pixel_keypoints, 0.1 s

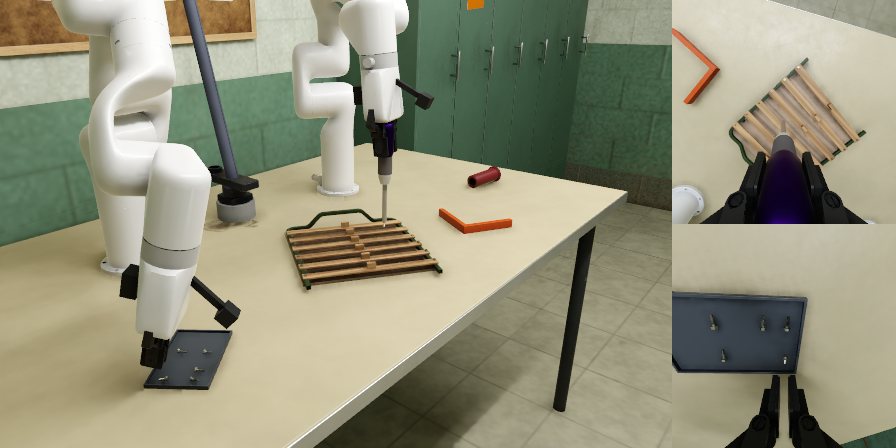R -261 180 794, -24 91 34, -2 34 -94, 8. L 102 -169 1142, 10 94 31, -49 32 -81, 36. Camera 512, -2 -93 -37

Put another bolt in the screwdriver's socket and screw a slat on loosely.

R330580503322679504315698499 L562290526563379538567375512
